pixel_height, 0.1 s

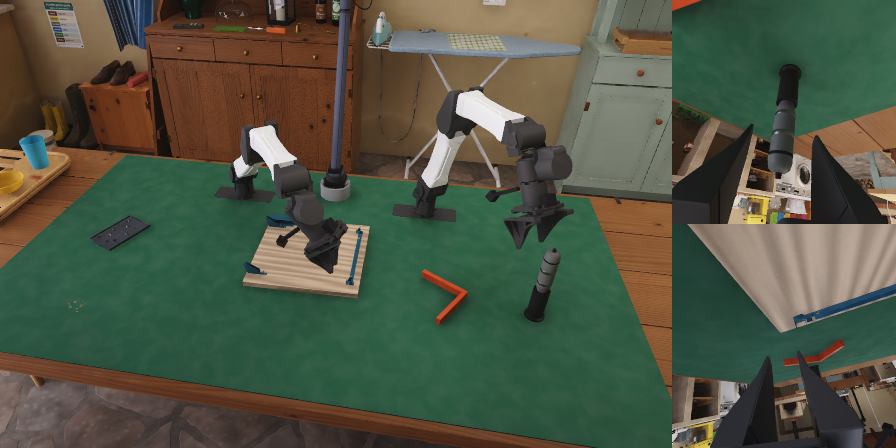R -12 830 985, 63 76 -16, 31 -6 95, 29. L 459 731 961, 20 86 -47, 92 0 39, 64. Camera 916, 0 58 82, 100 0 0

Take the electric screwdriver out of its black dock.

R314269085507516502502 L533240187499497499503
